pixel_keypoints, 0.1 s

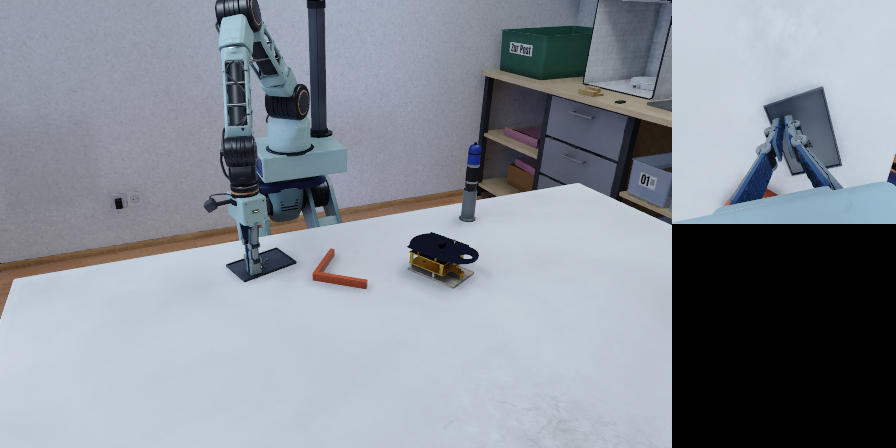R -199 99 1286, 4 93 37, -55 -29 79, 6. Base. Camera 663, -1 -90 -43

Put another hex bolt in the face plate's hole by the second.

R412488498418560501415555496 B500500500
